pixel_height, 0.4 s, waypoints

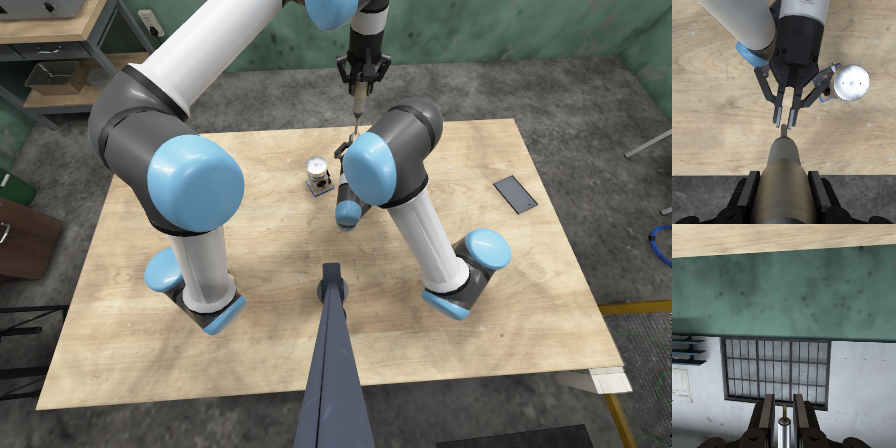R 65 658 578, 11 -1 99, -99 0 11, 14. L 67 470 598, -1 100 1, -100 0 -6, 37. Camera 839, 0 92 38, 100 0 0

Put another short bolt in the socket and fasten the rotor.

R354141181500500500499 L360085370500500500491
